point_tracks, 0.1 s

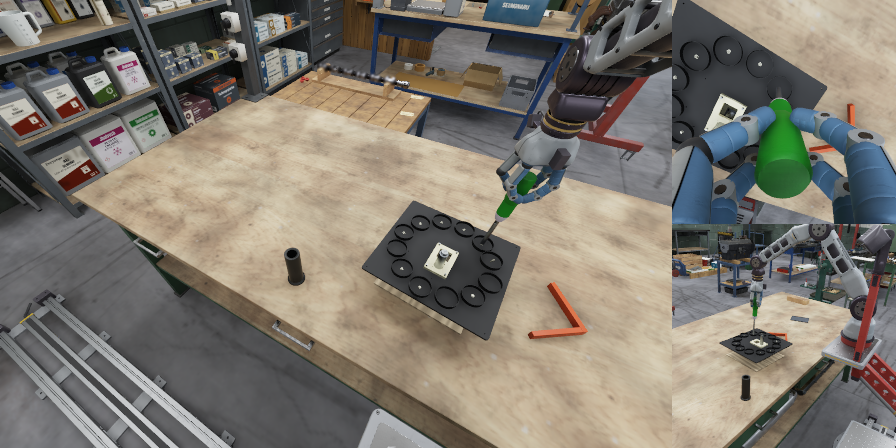R 389 -66 607, 3 65 76, 100 2 -6, 11, tips 21 -14 144, 18 13 145, -18 4 141, -18 -5 142. Base. Head 30 48. Camera 684, 0 -67 -74
0: (548.3, 143.3, 0.515)
1: (510.6, 191.6, 0.608)
2: (525.6, 191.9, 0.606)
3: (0.021, -0.014, 0.144)
4: (0.018, 0.013, 0.145)
5: (-0.018, 0.004, 0.141)
6: (-0.018, -0.005, 0.142)
base: (0.000, 0.000, 0.000)
head: (0.518, 0.838)

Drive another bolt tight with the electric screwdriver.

0: (545.2, 141.5, 0.519)
1: (511.7, 190.6, 0.610)
2: (521.5, 190.6, 0.608)
3: (0.018, 0.012, 0.129)
4: (0.018, -0.026, 0.118)
5: (-0.018, -0.025, 0.120)
6: (-0.018, 0.025, 0.119)
